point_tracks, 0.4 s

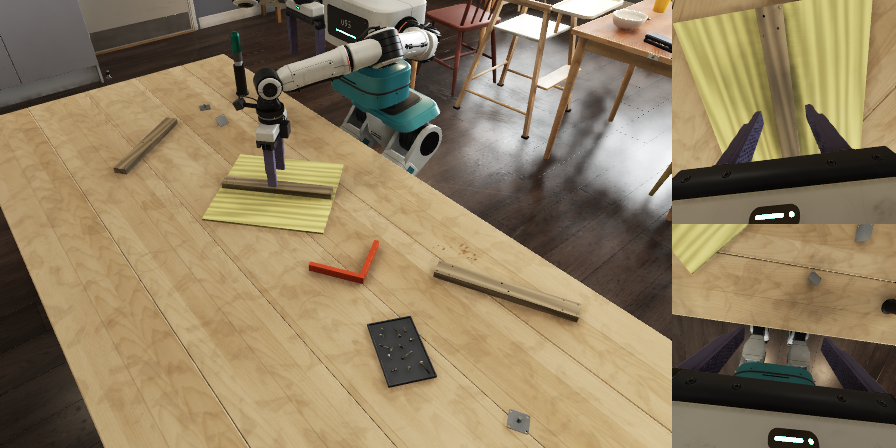R -90 -519 1544, 1 76 65, -62 -51 60, 128. L -162 -137 1354, 0 76 65, 17 -64 75, 70. Base. Camera 839, -1 -76 -65
0: (304.2, 15.9, 1.466)
1: (320.2, 63.4, 1.500)
2: (292.5, 48.5, 1.588)
10: (271.7, 134.0, 1.275)
11: (279.8, 163.4, 1.387)
12: (271.0, 182.3, 1.320)
base: (0.000, 0.000, 0.000)

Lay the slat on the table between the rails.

10: (271.9, 139.7, 1.289)
11: (279.9, 168.3, 1.401)
12: (271.3, 187.3, 1.333)
